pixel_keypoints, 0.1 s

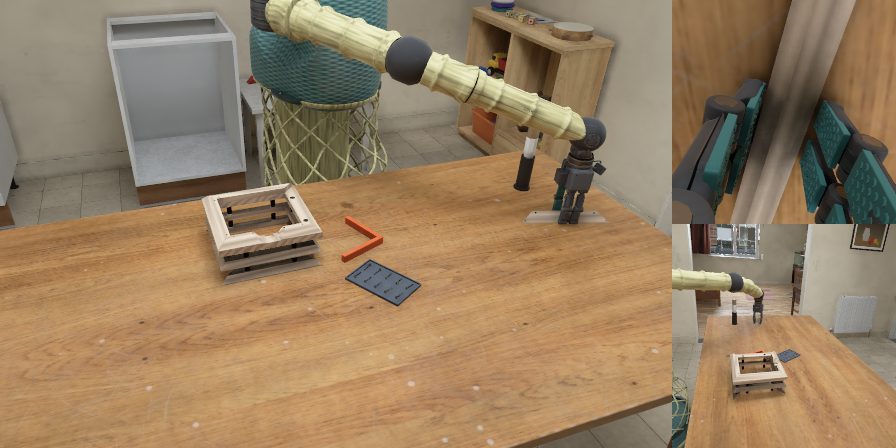R 623 -30 1536, -2 84 54, 2 54 -84, 38. Base. Camera 816, 1 -84 -54

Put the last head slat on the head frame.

R738424500724476497730490503 B500500500
